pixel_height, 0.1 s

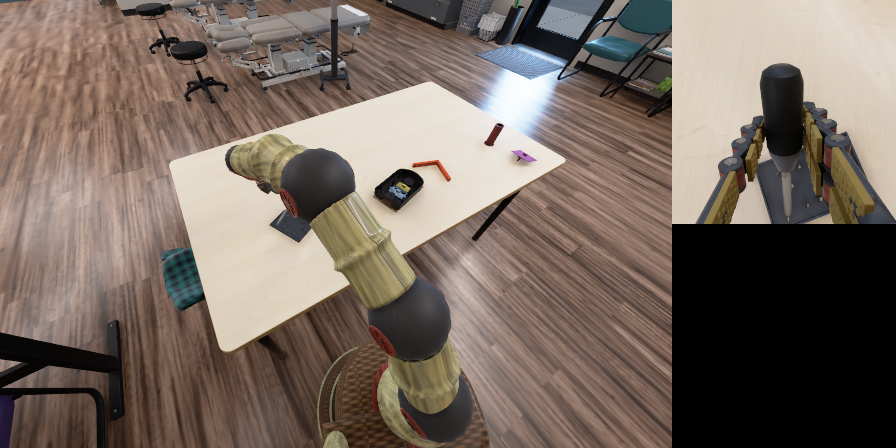R -149 684 635, 41 85 33, 63 0 -77, 36. Base. Camera 793, 0 81 59, 100 0 0

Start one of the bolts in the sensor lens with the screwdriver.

R293193108500502500464 B500500500
